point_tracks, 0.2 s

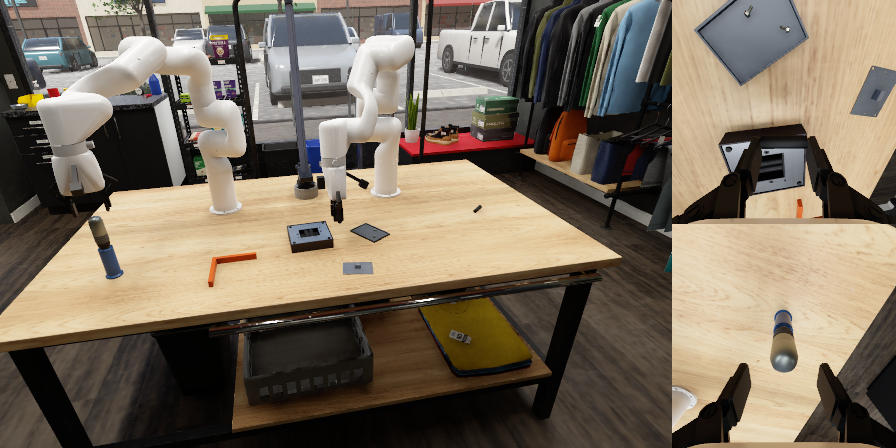R -666 -47 1047, 3 89 45, -90 22 -39, 70. L 3 -40 1239, 6 94 33, 15 31 -94, 48. Camera 629, -4 -89 -45
0: (74.7, 163.1, 0.993)
1: (108.1, 202.3, 1.064)
2: (70.1, 209.1, 1.029)
10: (333.4, 173.9, 1.200)
11: (337.5, 213.8, 1.207)
12: (334.2, 207.7, 1.271)

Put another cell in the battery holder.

0: (74.8, 163.0, 0.993)
1: (108.2, 202.2, 1.064)
2: (70.2, 209.1, 1.029)
10: (319.1, 176.5, 1.210)
11: (323.6, 215.8, 1.218)
12: (320.7, 210.3, 1.279)
